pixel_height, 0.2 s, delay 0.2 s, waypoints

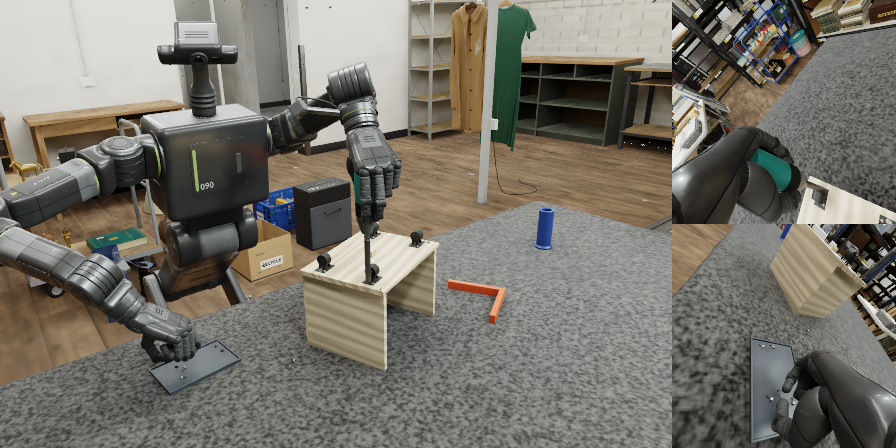R -328 579 824, 0 100 0, 99 0 16, 2, tips 18 35 106, 19 59 108, 7 44 74, -10 40 66, -21 39 60. L 40 293 825, 2 100 2, -26 -1 97, 29, tips 15 -20 124, 24 -64 126, 6 -64 125, -10 -43 56, -22 -42 51. Base. Camera 600, -2 35 94, 100 4 0

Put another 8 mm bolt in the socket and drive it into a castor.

R175362022t500500500i500500499m500500500r500500499l500500500 L366213303500500500485t501473492i498514496m499511495r500500500l501500500 B500500500
